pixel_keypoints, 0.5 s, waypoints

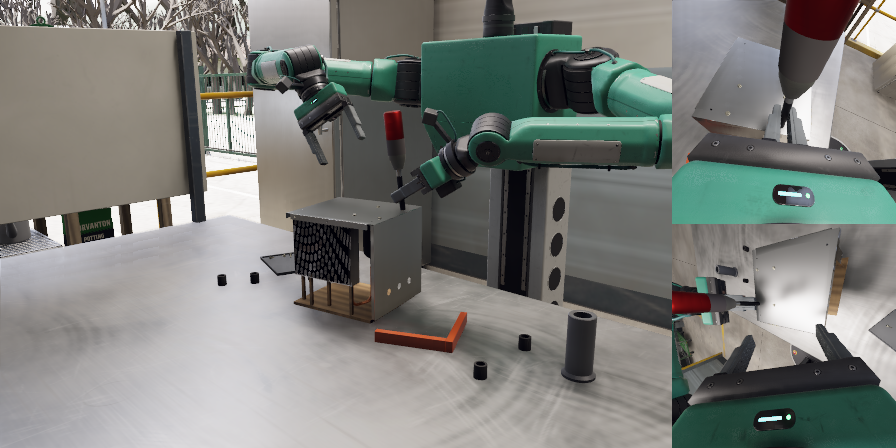R 9 -159 1245, 40 88 -24, -77 47 44, 90. L 123 -56 1149, -66 42 62, 55 -29 78, 10. Camera 438, -3 -97 -24

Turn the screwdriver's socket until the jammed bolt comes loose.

R481311500 L611410498569450505557460492
